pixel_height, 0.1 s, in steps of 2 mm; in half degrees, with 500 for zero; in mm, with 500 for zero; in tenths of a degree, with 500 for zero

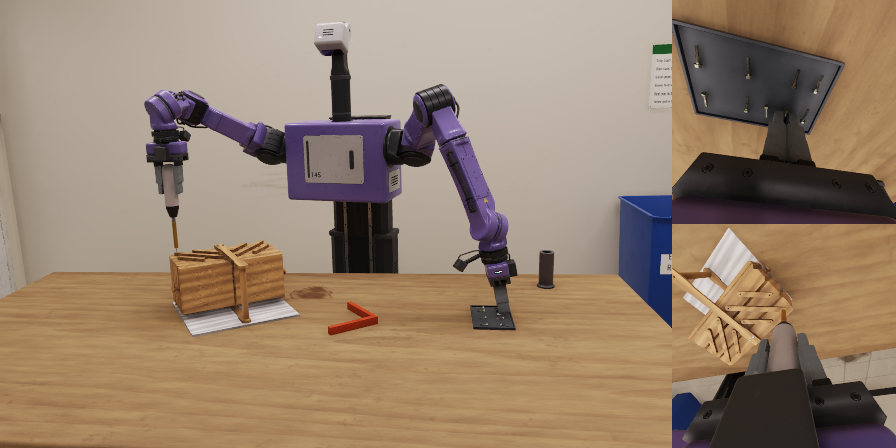R -443 241 1599, 0 100 0, -99 0 15, 35. L 396 547 1454, 18 98 -2, 12 0 99, 5. Base. Camera 1324, -1 21 98, 100 4 0

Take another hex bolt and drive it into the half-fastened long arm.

R170188542500500500466 L501307387501500511503 B500500500
